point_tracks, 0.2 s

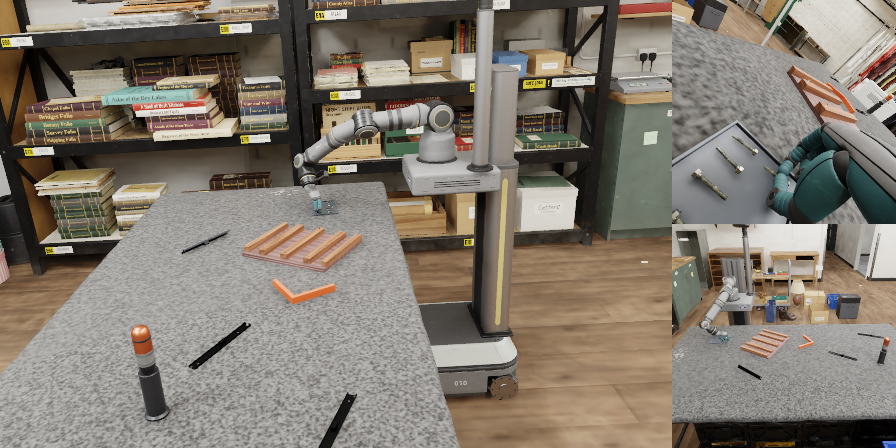R -63 -39 2158, 17 95 28, 15 25 -96, 0, tips 15 34 90, 16 45 91, 6 36 58. Base. Camera 743, -6 -93 -36
0: (312.6, 182.2, 2.125)
1: (318.1, 212.1, 2.167)
2: (318.8, 213.4, 2.148)
3: (0.015, 0.034, 0.090)
4: (0.016, 0.045, 0.091)
5: (0.006, 0.036, 0.058)
base: (0.000, 0.000, 0.000)

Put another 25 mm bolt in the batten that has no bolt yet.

0: (312.4, 179.9, 2.121)
1: (317.9, 209.9, 2.164)
2: (318.6, 211.1, 2.144)
3: (0.015, 0.035, 0.089)
4: (0.016, 0.043, 0.091)
